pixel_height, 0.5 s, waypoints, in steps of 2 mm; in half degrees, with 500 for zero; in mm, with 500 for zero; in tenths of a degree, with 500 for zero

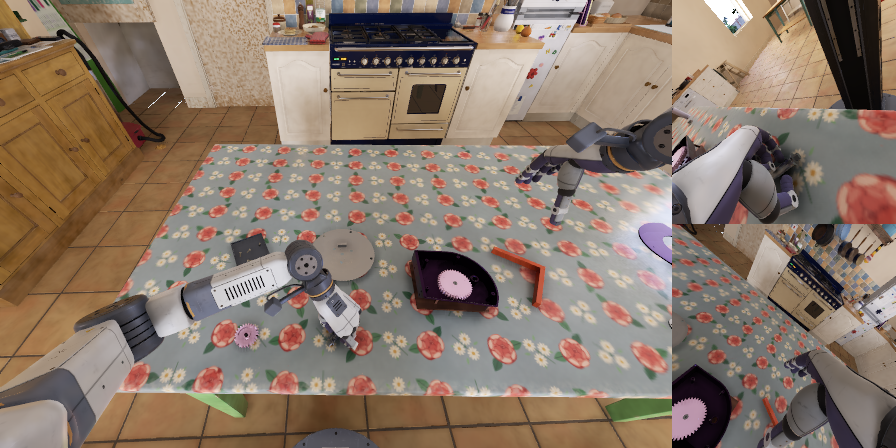R 390 326 378, 0 100 0, 0 0 100, 96, tips 15 -12 123, 21 106 124, 4 106 125, -13 107 122, -28 104 102. L 4 624 226, 1 100 0, -76 0 65, 9, tips 18 -29 106, 18 -65 107, 6 -43 74, -10 -40 66, -21 -39 59. Base. Camera 1379, 0 73 69, 100 0 0

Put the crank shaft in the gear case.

R538196527500500500500 L336335377500500500491t500493498i501506498m500500495r500500495l501498496 B500500500
